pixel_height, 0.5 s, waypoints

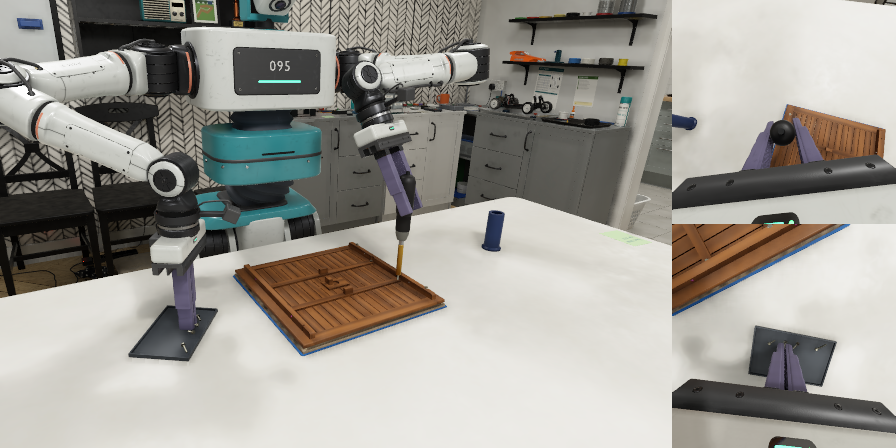R -241 442 684, 0 100 0, -2 0 -100, 2. L 154 276 850, 40 87 -28, -57 -1 -82, 34. Base. Camera 457, 1 35 94, 100 -3 0

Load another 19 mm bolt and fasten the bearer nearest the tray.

R187320014500500500498 L409206179501500499466
